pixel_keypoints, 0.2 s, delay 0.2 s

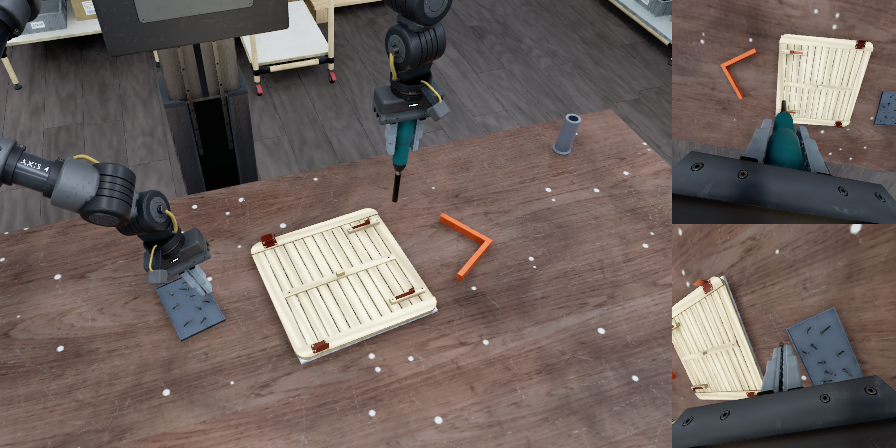R -255 122 1118, 36 67 65, -90 44 5, 2. L 122 -145 1065, -1 67 74, -96 19 -19, 34. Base. Camera 1007, 1 -67 -74

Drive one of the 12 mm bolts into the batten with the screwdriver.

R341527507394576485385593481 L527309435518397443528393439 B500500500
